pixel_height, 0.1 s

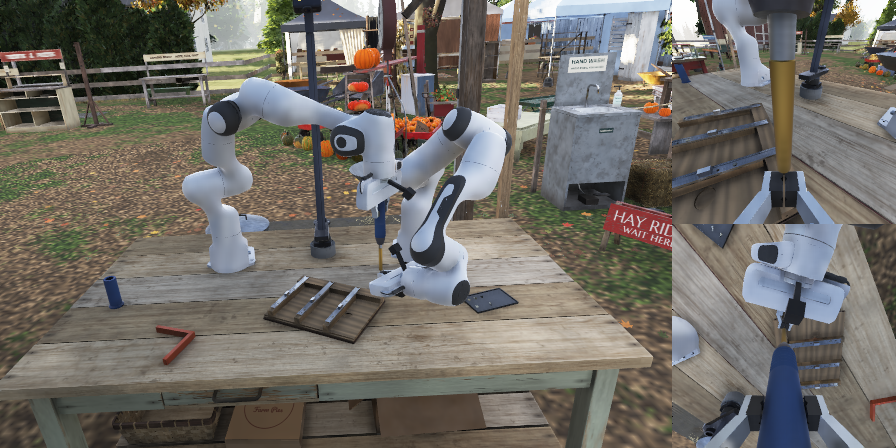R 103 468 1230, 0 100 1, -56 0 -83, 32. L 111 674 1222, -64 18 74, 76 0 66, 2. Camera 798, -2 38 93, 100 5 0

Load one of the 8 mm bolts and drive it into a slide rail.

R378210329500500499468 L383273124500500500498
